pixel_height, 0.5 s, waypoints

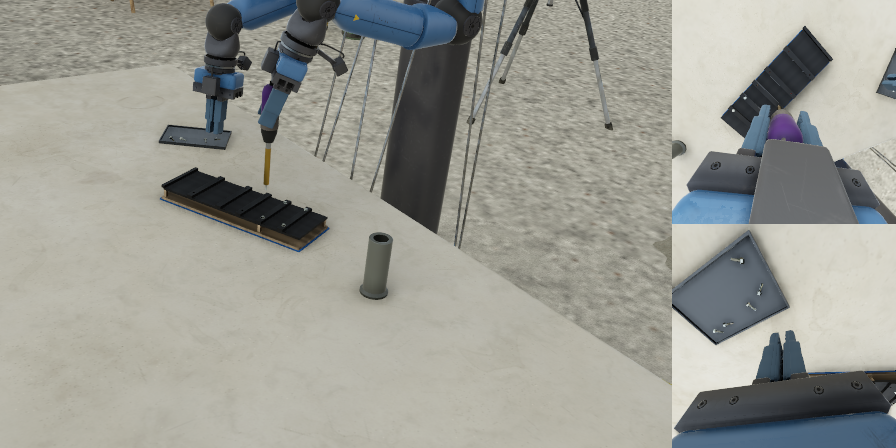R -198 675 1618, -5 99 -13, 94 0 -33, 7. L -74 542 1377, -34 94 -4, -9 1 100, 38. Base. Camera 735, 5 48 88, 100 -9 0

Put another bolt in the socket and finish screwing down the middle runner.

R207124050485422500501 L267114194500500500490 B500500500
